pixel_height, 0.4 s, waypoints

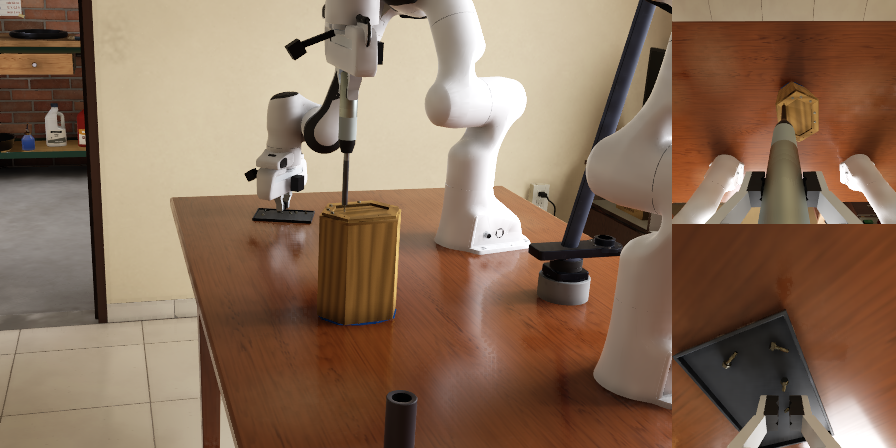R -117 599 2122, 0 100 0, 44 0 90, 9. L 28 205 1444, -1 100 0, -25 0 97, 31. Camera 626, 1 29 96, 100 -3 0

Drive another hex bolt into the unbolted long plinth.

R282206021500504500501 L348091418500500500490
